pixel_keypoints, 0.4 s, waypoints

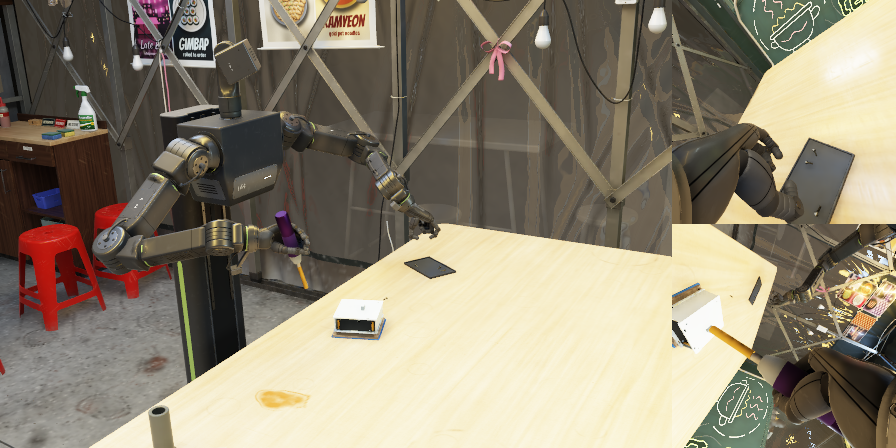R -73 63 1689, 89 37 -28, 44 -46 78, 0, tips 13 37 101, 18 42 104, 5 37 101, -10 40 102, -23 39 90. L 269 49 2190, 6 96 28, -100 6 0, 18, tips 14 -19 91, 14 -62 92, 5 -37 62, -8 -34 55, -18 -33 50. Base. Camera 837, -5 -95 -31

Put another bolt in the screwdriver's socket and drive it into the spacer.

R454514533495547534499535533t502525487i498477487m499498499r500500500l499499500 L595476495591533495599531498t500497499i500506499m500500497r500500497l501500498 B500500500
